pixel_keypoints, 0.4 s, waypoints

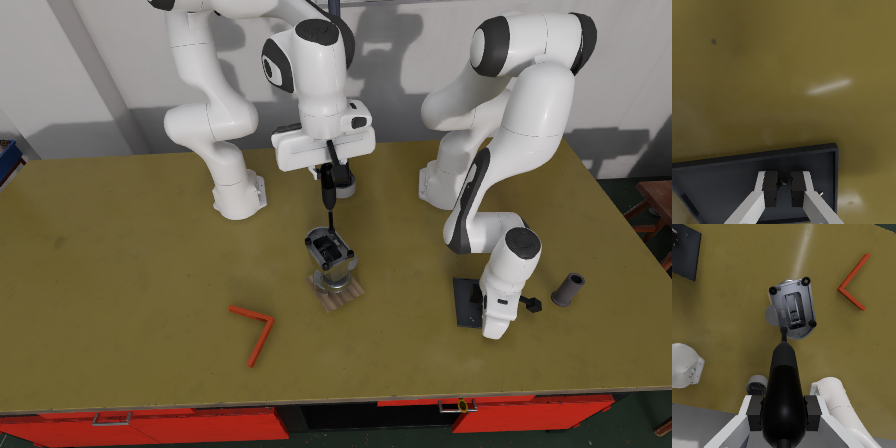R -18 -113 769, 4 67 74, -96 23 -16, 32. L 392 224 941, 4 67 74, -28 72 -63, 11. Camera 884, -4 -67 -74

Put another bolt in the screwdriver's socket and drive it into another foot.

R487349504495421500486424507 L659583491645628493646613492
